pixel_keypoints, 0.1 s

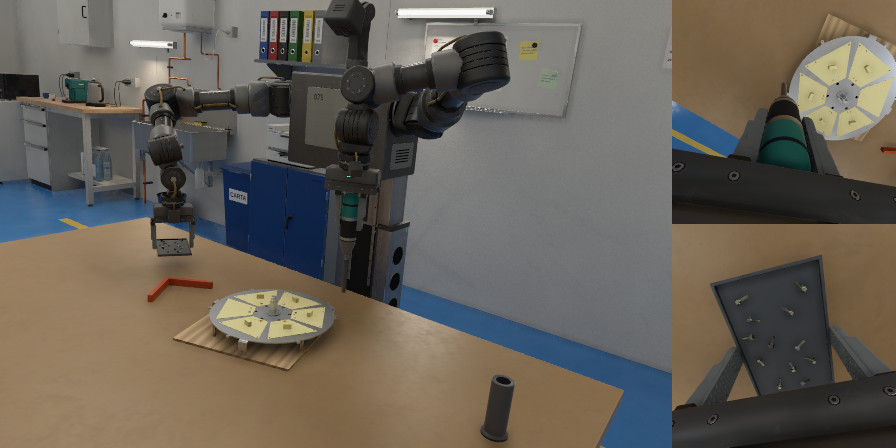R -492 60 1635, -8 96 27, 93 -2 36, 96. L 28 -1 1171, -8 96 26, -97 -13 20, 36. Base. Camera 1353, 7 -96 -26

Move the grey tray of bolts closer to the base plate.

R350477485331536486368534485 L517415500508496497517497503 B500500500
